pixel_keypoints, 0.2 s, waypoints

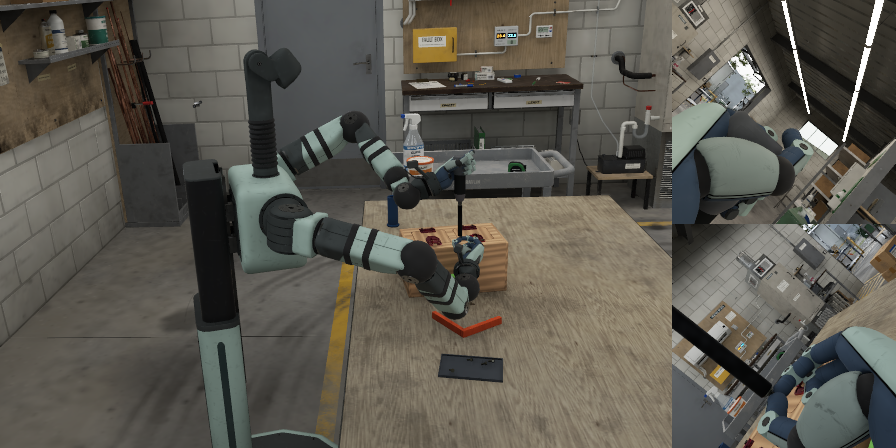R 332 38 1814, -42 -50 76, 91 -20 37, 0, tips 15 34 90, 16 45 91, 5 38 53, -8 36 47. L 360 -160 1709, 78 -14 -61, -45 54 -71, 0, tips 33 -54 86, 16 -30 64, 5 -27 61, -7 -25 56. Base. Camera 892, -5 -94 -34

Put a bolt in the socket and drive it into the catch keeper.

R647556500618521500624518500t500499500i500501500m500500500r500500500 L599417500639407500641402500t496490494i500493478m500489484r501489485 B500500500
